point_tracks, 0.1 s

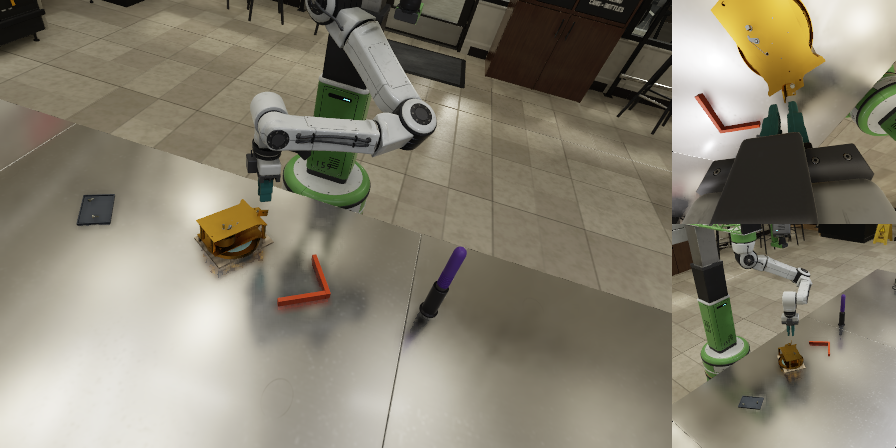R -179 -76 1049, -16 72 68, -30 -69 66, 14. Base. Camera 846, 17 -72 -68
0: (266.1, 153.1, 0.968)
1: (265.0, 197.3, 1.038)
2: (262.5, 188.5, 1.060)
base: (0.000, 0.000, 0.000)

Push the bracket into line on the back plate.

0: (265.6, 157.3, 0.976)
1: (263.9, 200.8, 1.046)
2: (261.5, 191.9, 1.068)
